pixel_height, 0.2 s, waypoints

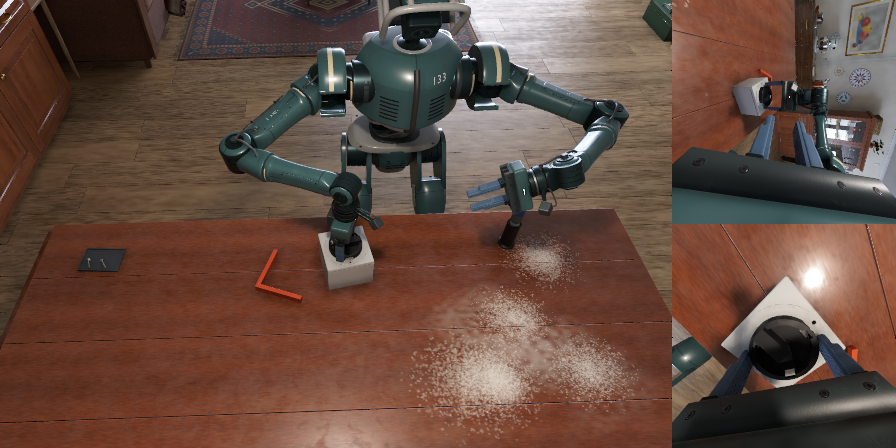R 17 1009 779, 0 100 1, -29 1 -96, 89. L 313 822 759, -93 35 -7, -36 -90 27, 27. Base. Camera 1121, -1 77 64, 100 1 0

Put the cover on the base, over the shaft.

R345243112500500501490 L473199300 B500500500
